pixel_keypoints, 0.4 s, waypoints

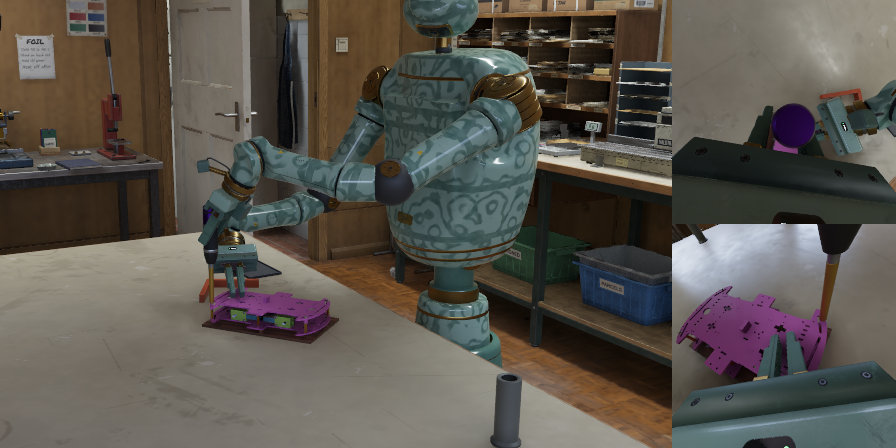R -221 150 1832, 19 73 -66, -97 4 -24, 9. L -271 27 1756, -50 78 38, 36 -21 91, 31. Base. Camera 626, 1 -97 -23

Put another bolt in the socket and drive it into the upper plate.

R395540500409599501392601500 L399457500375521493370524509 B500500500
